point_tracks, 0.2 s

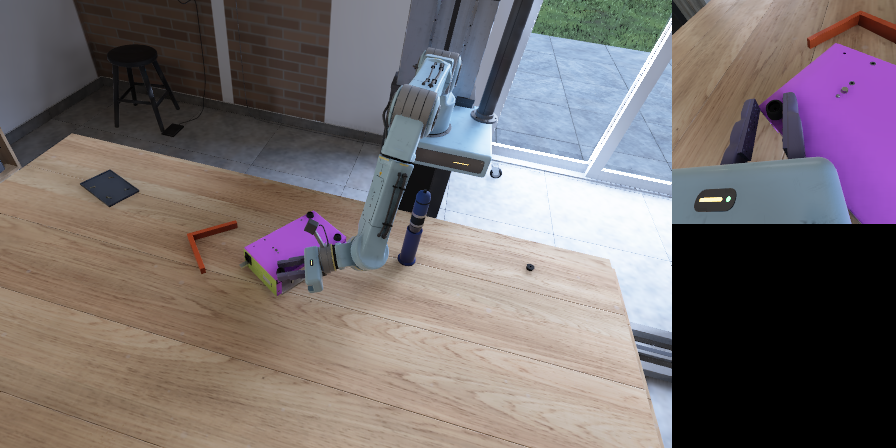R -121 96 973, -98 17 4, -9 -69 72, 26. Base. Camera 825, 7 -72 -69
0: (333.7, 256.1, 0.968)
1: (282.1, 272.5, 0.956)
2: (282.2, 257.2, 0.990)
base: (0.000, 0.000, 0.000)

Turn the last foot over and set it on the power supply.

0: (333.6, 255.2, 0.967)
1: (282.0, 272.8, 0.953)
2: (282.1, 255.1, 0.992)
